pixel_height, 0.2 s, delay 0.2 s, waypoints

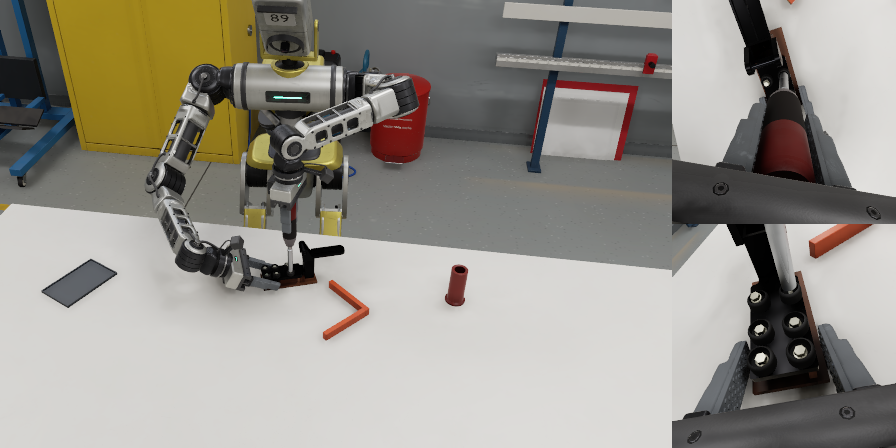R -133 1039 1205, 86 46 21, 24 0 -97, 58. L -86 872 1202, 0 100 0, -28 0 -96, 33. Base. Camera 1055, 1 59 81, 100 -2 0

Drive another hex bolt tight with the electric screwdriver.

R271276016499500500487 L289224177500501500477 B500500500
